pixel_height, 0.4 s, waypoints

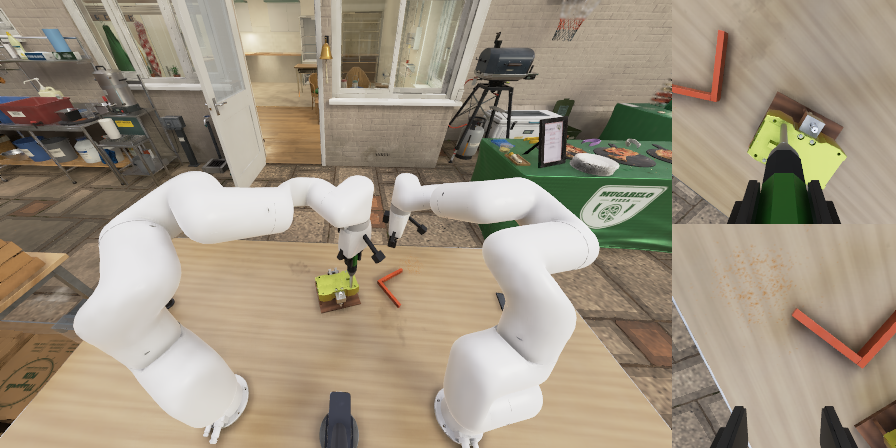R 236 648 649, 1 100 0, -40 0 -92, 50. L 55 555 473, 0 100 3, -74 2 -68, 32. Camera 816, 0 66 75, 100 0 0

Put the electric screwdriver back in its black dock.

R393237169501500500499 L352255265499499501490
